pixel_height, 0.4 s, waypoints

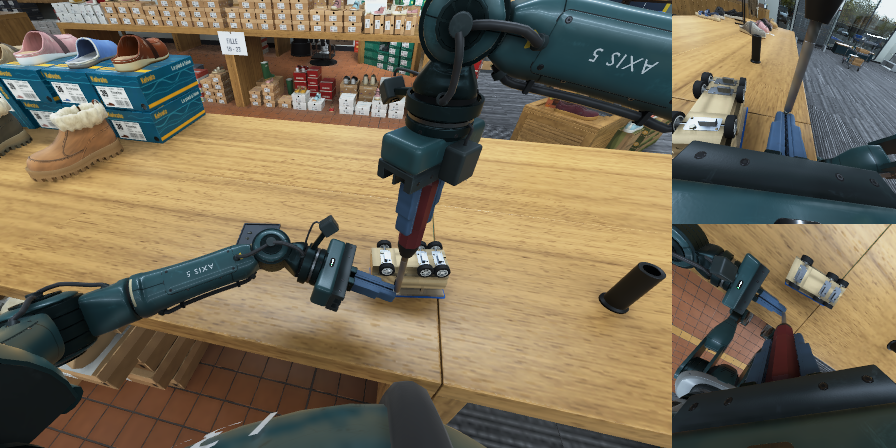R 101 238 276, 0 100 -1, 79 0 62, 29. L 88 408 280, 94 27 -22, -22 0 -97, 2. Base. Head 13 42. Camera 506, 0 67 74, 100 0 0

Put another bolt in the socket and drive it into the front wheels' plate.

R413217268500547500471 L387291099500500500499 B500500500 E500500
